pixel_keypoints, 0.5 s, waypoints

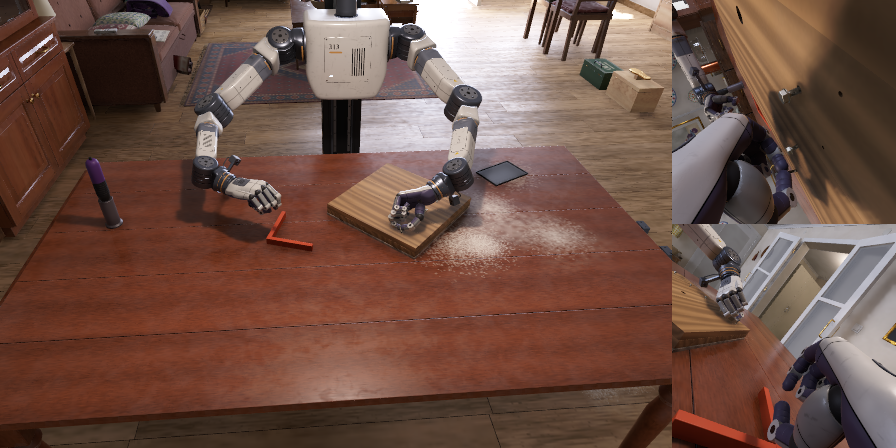R -171 -32 1298, 57 77 29, 72 -29 -64, 4, tips 18 33 106, 18 61 108, 7 44 74, -10 40 66, -21 39 60. L 173 18 1277, -40 85 -33, 84 20 -50, 0, tips 18 -40 106, 19 -54 107, 6 -44 70, -10 -41 62, -21 -40 56. Base. Camera 856, 0 -78 -62

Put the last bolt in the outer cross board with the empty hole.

R411430500436482498439480502t500500500i500500500m500500500r500500499l500500500 L578455501t500499499i500502499m500500500r500500499l500500500 B500500500
